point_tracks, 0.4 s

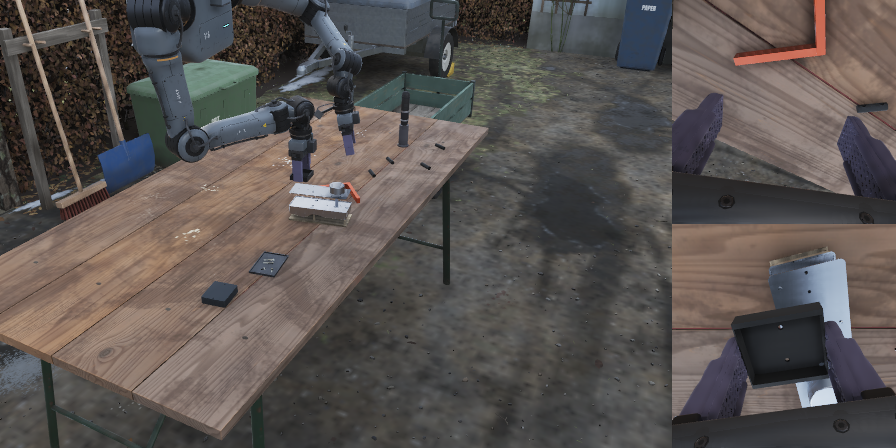R -107 -159 1959, 0 88 48, 29 -46 84, 61. L 49 -267 2129, 17 87 46, 6 -48 88, 94. Base. Camera 975, 0 -88 -48
0: (299.9, 136.3, 1.901)
1: (296.5, 177.5, 1.926)
2: (305.3, 167.3, 1.993)
10: (343.6, 111.1, 2.074)
11: (350.1, 138.6, 2.179)
12: (348.8, 151.0, 2.079)
base: (0.000, 0.000, 0.000)

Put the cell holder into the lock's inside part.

0: (301.2, 134.3, 1.931)
1: (298.9, 174.4, 1.959)
2: (305.5, 165.6, 2.019)
10: (343.5, 111.2, 2.074)
11: (350.1, 138.7, 2.179)
12: (348.7, 151.0, 2.079)
